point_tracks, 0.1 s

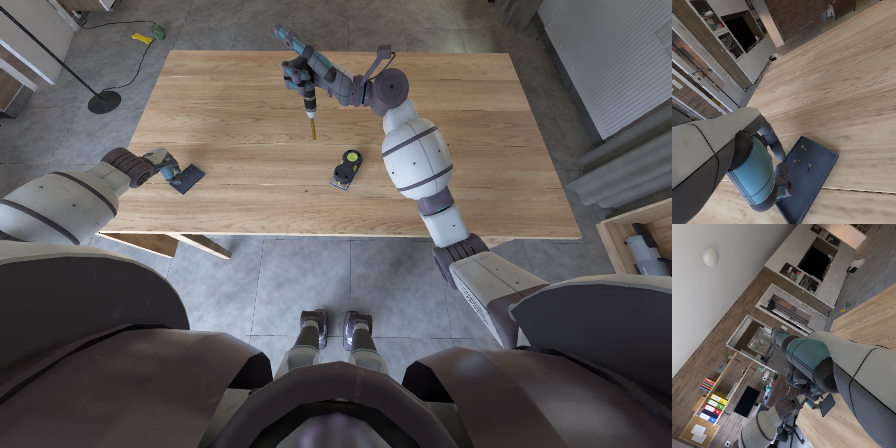R -128 -299 486, -85 47 -25, -53 -79 32, 0, tips 86 116 98, 32 48 81, 7 45 74. L -597 -185 852, -1 33 95, 45 85 -29, 0, tips 24 -44 133, 27 -73 136, 9 -55 93. Base. Camera 1504, 0 -36 -93
0: (323.9, 68.7, 0.516)
1: (278.2, 87.6, 0.482)
2: (274.1, 82.2, 0.489)
3: (0.086, 0.116, 0.098)
4: (0.032, 0.048, 0.081)
5: (0.007, 0.045, 0.074)
10: (154.2, 154.9, 0.738)
11: (178.7, 176.3, 0.849)
12: (177.4, 172.2, 0.855)
13: (0.024, -0.044, 0.133)
14: (0.027, -0.073, 0.136)
15: (0.009, -0.055, 0.093)
base: (0.000, 0.000, 0.000)

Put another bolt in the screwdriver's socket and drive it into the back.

0: (323.9, 68.2, 0.514)
1: (278.2, 87.5, 0.482)
2: (274.1, 82.1, 0.488)
3: (0.083, 0.118, 0.099)
4: (0.032, 0.049, 0.078)
5: (0.008, 0.048, 0.071)
10: (153.8, 154.9, 0.738)
11: (178.4, 176.3, 0.848)
12: (177.1, 172.2, 0.854)
15: (0.009, -0.054, 0.092)
